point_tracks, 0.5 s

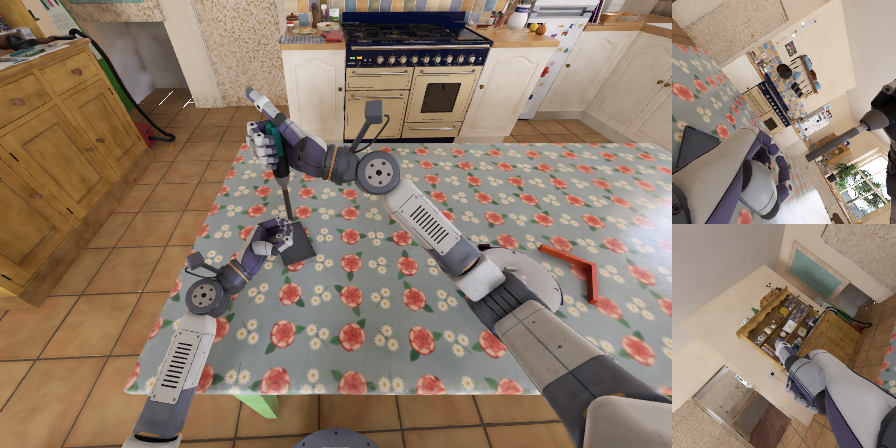R -149 -118 388, -87 26 -42, -46 -74 49, 0, tips 66 94 80, 22 40 69, 5 38 67, -12 36 64, -27 36 65. L -92 13 582, 96 -27 3, 22 71 -66, 0, tips 18 -41 106, 19 -53 107, 7 -45 63, -10 -43 56, -22 -42 51. Base. Camera 1372, 0 -68 -73
0: (308.5, 134.6, 0.438)
1: (237.5, 148.2, 0.383)
2: (233.9, 140.3, 0.392)
3: (0.066, 0.094, 0.080)
4: (0.022, 0.040, 0.069)
5: (0.005, 0.038, 0.067)
6: (-0.012, 0.036, 0.064)
7: (-0.027, 0.036, 0.065)
10: (242.4, 243.4, 0.579)
11: (294.6, 232.0, 0.575)
12: (293.5, 225.5, 0.589)
13: (0.018, -0.041, 0.106)
14: (0.019, -0.053, 0.107)
15: (0.007, -0.045, 0.063)
16: (-0.010, -0.043, 0.056)
17: (-0.022, -0.042, 0.051)
base: (0.000, 0.000, 0.000)

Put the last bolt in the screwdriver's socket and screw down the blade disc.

0: (309.0, 141.1, 0.447)
1: (239.9, 155.7, 0.392)
2: (236.2, 147.8, 0.402)
3: (0.064, 0.095, 0.080)
4: (0.022, 0.041, 0.065)
5: (0.005, 0.041, 0.063)
6: (-0.012, 0.037, 0.059)
7: (-0.027, 0.037, 0.063)
10: (242.3, 243.5, 0.579)
11: (294.6, 232.0, 0.575)
12: (293.5, 225.5, 0.589)
13: (0.019, -0.046, 0.103)
14: (0.020, -0.048, 0.104)
15: (0.007, -0.044, 0.063)
17: (-0.021, -0.042, 0.051)
